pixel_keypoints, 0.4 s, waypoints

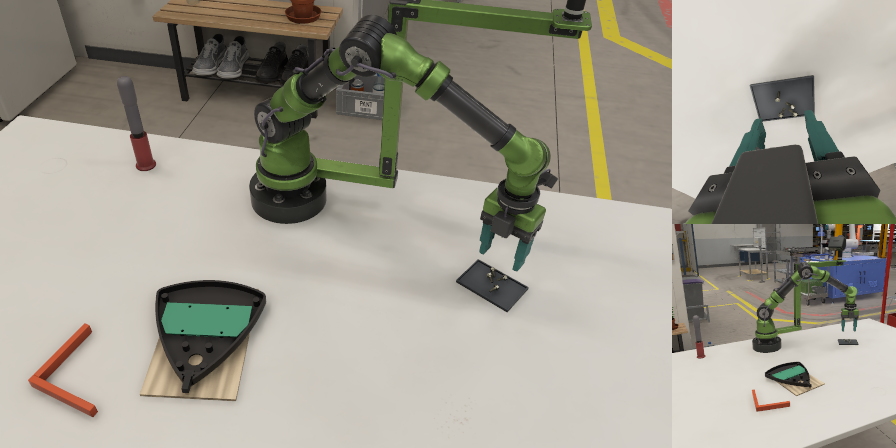R 307 55 1128, -1 75 67, -77 -43 47, 58. Camera 878, 0 -74 -67

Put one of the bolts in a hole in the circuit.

R672461525671536536649530511
